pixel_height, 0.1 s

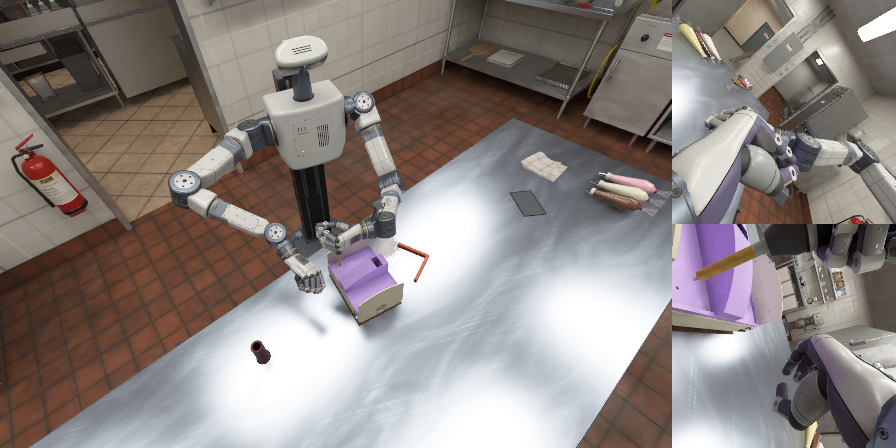R -141 927 519, 2 80 -60, 90 -27 -34, 4, tips 17 33 107, 18 60 108, 6 43 74, -10 40 66, -22 39 59. L -110 786 667, -94 -4 33, 33 4 94, 0, tips 17 -28 123, 21 -41 122, 5 -41 122, -10 -39 73, -22 -38 72. Base. Camera 1075, -5 75 66, 100 7 0

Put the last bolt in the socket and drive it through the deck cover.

R310293148500500500499t500500500i500500500m500500500r500500500l500500500 L317233275500501499500t500497500i499504498m500500500r500499493l501498488 B500500500
